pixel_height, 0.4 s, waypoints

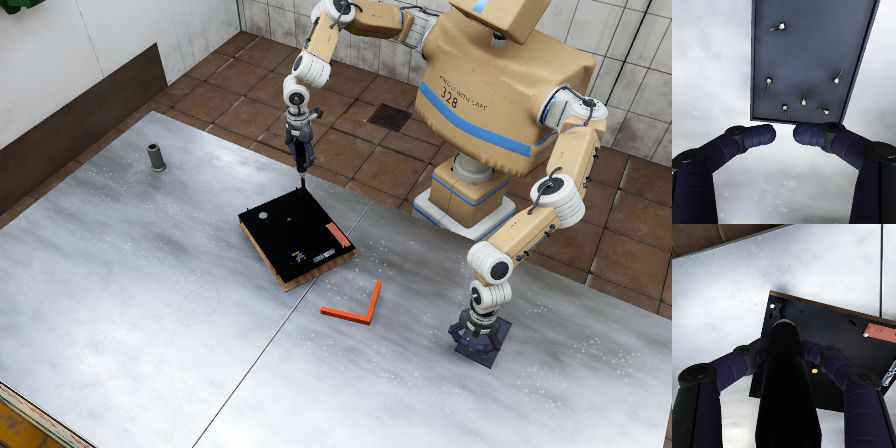R -102 1094 1205, 1 100 -1, 69 -1 -73, 22, tips 0 -19 145, 0 20 146. L 325 1236 689, 0 100 0, 92 0 -40, 13, tips 0 15 130, 0 -14 131. Base. Camera 1270, 0 75 66, 100 0 0

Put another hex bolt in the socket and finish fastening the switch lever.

R300160173499500500485t500528485i500460478 L470346034500500501499t500500500i500501500
